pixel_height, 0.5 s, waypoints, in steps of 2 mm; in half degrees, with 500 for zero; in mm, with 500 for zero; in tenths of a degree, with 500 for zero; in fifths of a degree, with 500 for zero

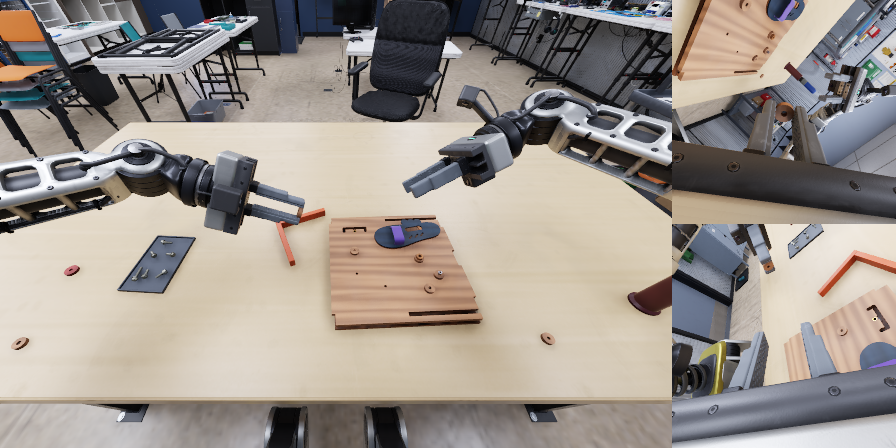R 129 244 311, -87 43 -24, 0 50 87, 36. L -67 265 278, 93 37 0, 34 -83 45, 19. Base. Head 0 47. Camera 1218, 0 73 68, 100 0 0

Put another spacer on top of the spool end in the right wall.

R414186487500500500500 L360191485494498461494 B500500500
